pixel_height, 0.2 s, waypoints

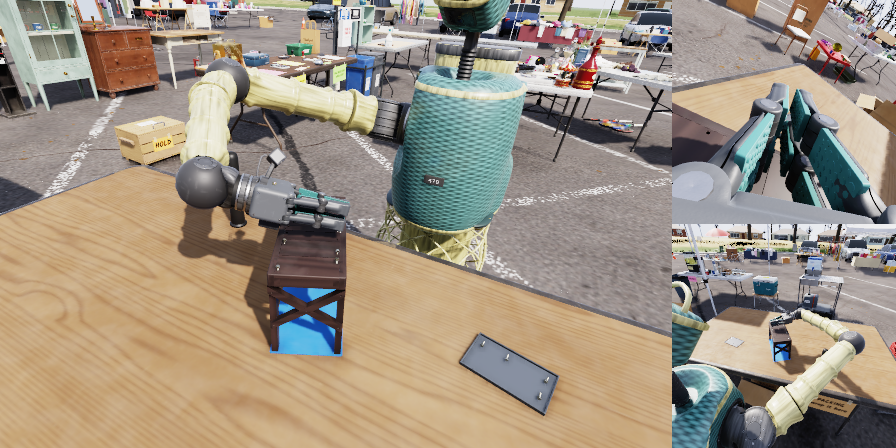R 17 325 556, 97 23 3, 8 -17 -98, 6. Base. Camera 564, 3 53 85, 100 -5 0

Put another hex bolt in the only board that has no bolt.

R334217231500499500495 B500500500
